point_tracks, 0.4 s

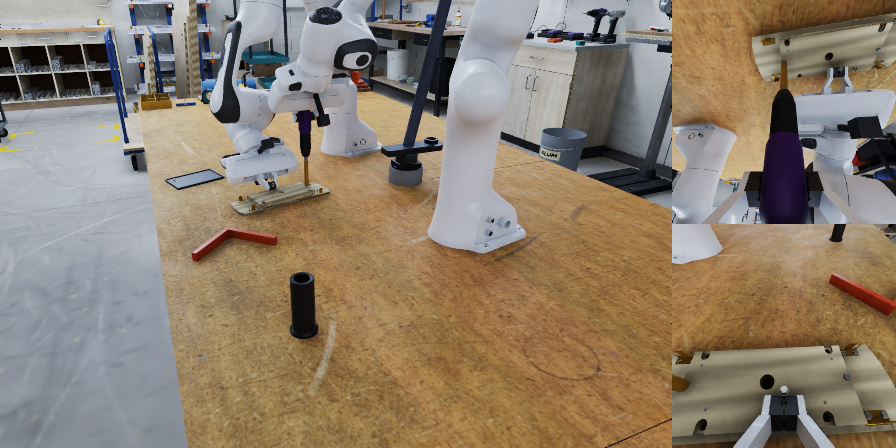R -176 -105 1297, 45 80 -40, -85 23 -48, 2. L -81 -280 1247, -21 60 77, -89 20 -41, 34. Camera 509, 0 -90 -44
0: (253.3, 151.3, 1.345)
1: (273.7, 183.4, 1.302)
2: (266.4, 185.0, 1.292)
10: (311.9, 76.8, 1.154)
11: (294.0, 116.5, 1.236)
12: (313.2, 114.3, 1.258)

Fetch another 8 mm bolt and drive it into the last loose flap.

0: (253.7, 151.1, 1.344)
1: (273.8, 183.4, 1.302)
2: (267.0, 184.9, 1.292)
10: (311.5, 67.5, 1.146)
11: (299.7, 107.6, 1.234)
12: (306.9, 106.8, 1.242)
